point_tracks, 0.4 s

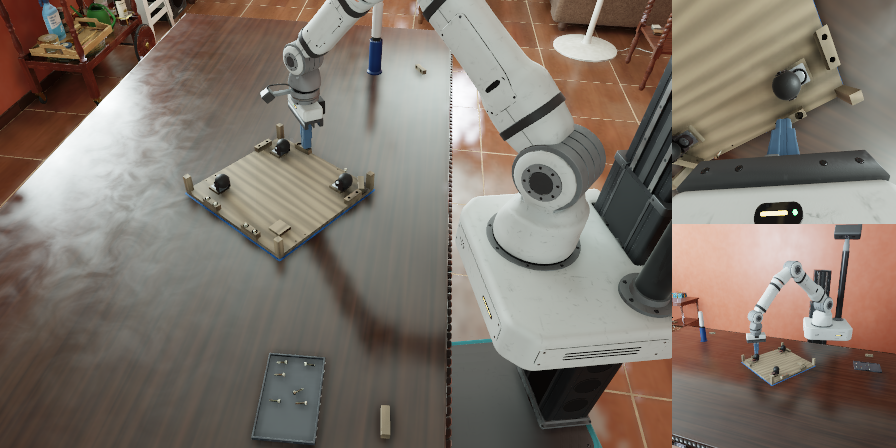R -73 -200 1294, -1 73 68, -41 -63 67, 0. Base. Camera 776, 0 -73 -68
0: (303.8, 97.8, 1.213)
1: (306.9, 143.6, 1.288)
2: (303.9, 139.3, 1.301)
base: (0.000, 0.000, 0.000)

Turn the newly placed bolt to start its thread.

0: (304.1, 99.6, 1.213)
1: (307.4, 145.5, 1.288)
2: (304.1, 140.8, 1.302)
